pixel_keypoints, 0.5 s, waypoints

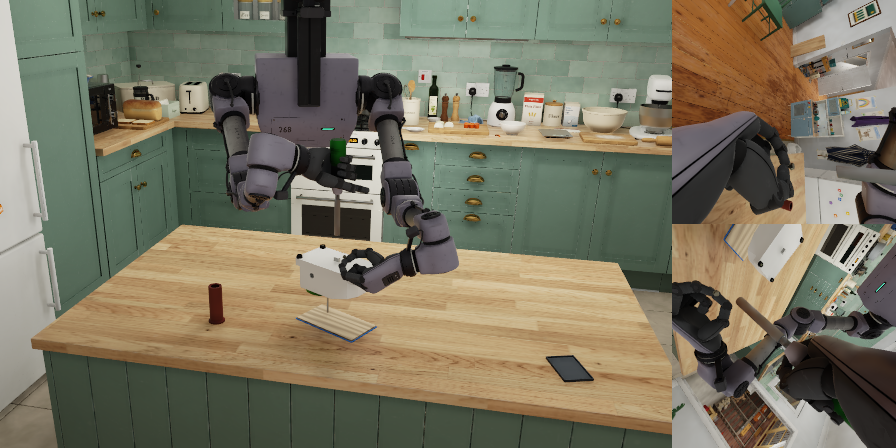R 59 -88 1382, 96 23 -17, 17 1 98, 0, tips 33 78 94, 26 110 121, 5 38 67, -11 32 64, -25 28 65. L 16 84 1465, -80 -28 52, 52 -75 40, 0, tips 16 -39 108, 21 -50 109, 5 -44 67, -12 -42 59, -27 -39 53. Base. Camera 901, 1 -94 -33

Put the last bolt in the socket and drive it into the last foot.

R473419500525437500526438500t500500499i500500500m501507493r500510490l499510480 L550579500t502497499i500504497m500500500r500500500l500500500 B383520499
